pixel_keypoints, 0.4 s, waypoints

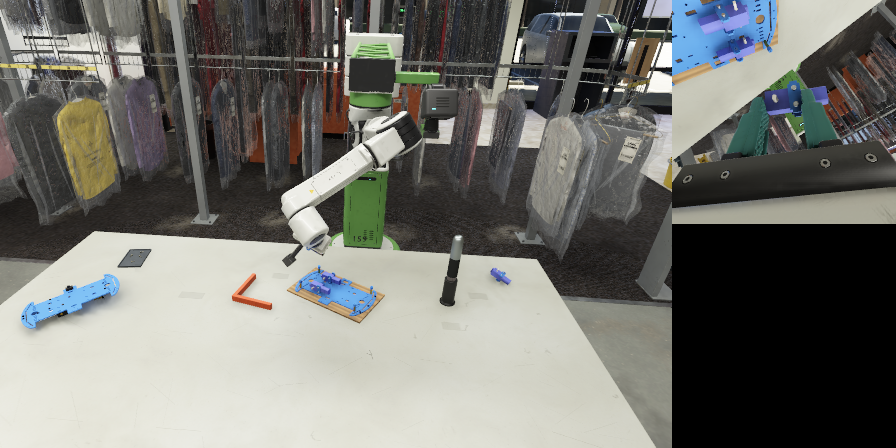R -64 62 1211, 0 24 97, -86 -50 12, 38. Base. Camera 810, 2 -89 -46

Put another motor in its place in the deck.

R487564523508587505495578516 B500500500
